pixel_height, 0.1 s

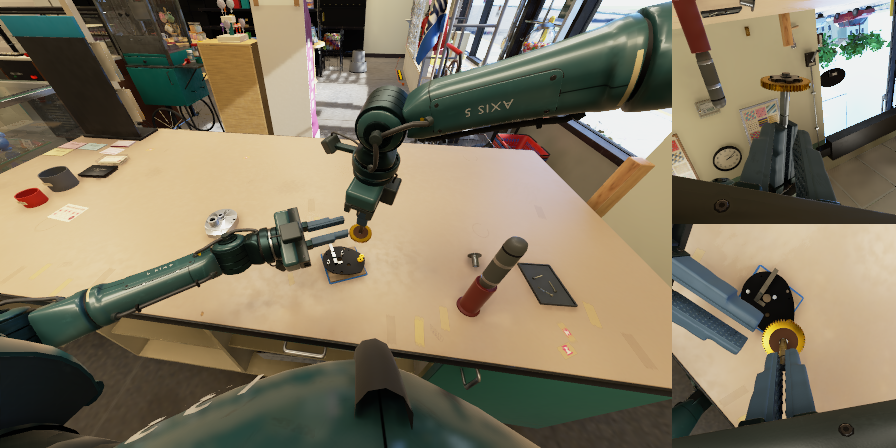R 55 314 349, -2 98 22, 42 -19 89, 5. L 8 334 340, 96 -7 27, -27 -38 88, 19. Base. Camera 504, 0 69 72, 100 0 0

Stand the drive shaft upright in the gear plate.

R356226155489487498495 L331228168523502508500 B500500500
